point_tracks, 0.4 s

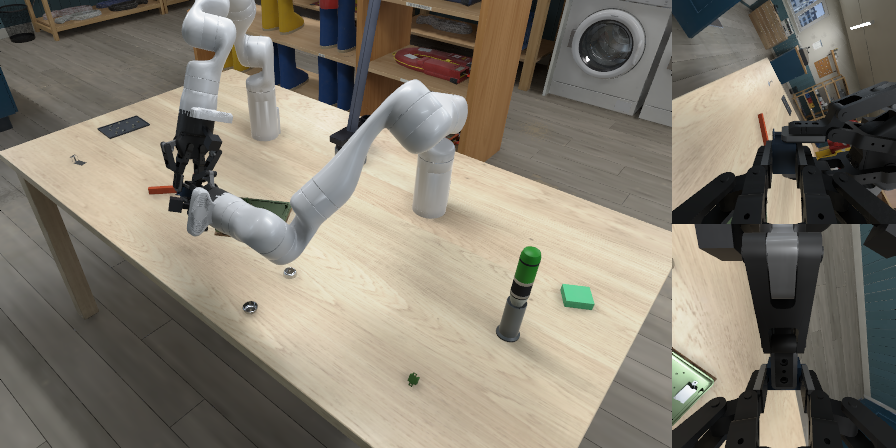R -320 -94 1116, -21 95 21, -73 0 -69, 31. L -311 -66 1106, -66 -30 69, 21 -95 -21, 20. Camera 831, 0 -80 -61
0: (194.8, 124.0, 1.090)
1: (197.2, 180.1, 1.133)
2: (175.6, 178.7, 1.098)
10: (217.8, 207.6, 1.024)
11: (190.8, 183.0, 1.102)
12: (188.1, 201.1, 1.110)

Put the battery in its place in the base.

0: (194.8, 123.9, 1.090)
1: (190.9, 179.6, 1.122)
2: (182.3, 179.1, 1.109)
10: (218.2, 207.7, 1.022)
11: (191.6, 179.7, 1.099)
12: (187.8, 204.3, 1.111)
